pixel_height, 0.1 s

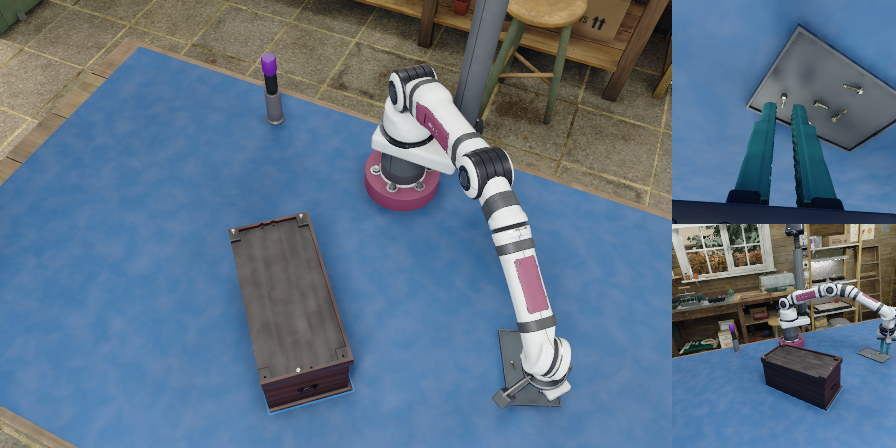R 371 1031 355, 29 95 14, -42 0 91, 13. Camera 1068, 0 82 57, 100 0 0

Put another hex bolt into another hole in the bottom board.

R543386033500500500500
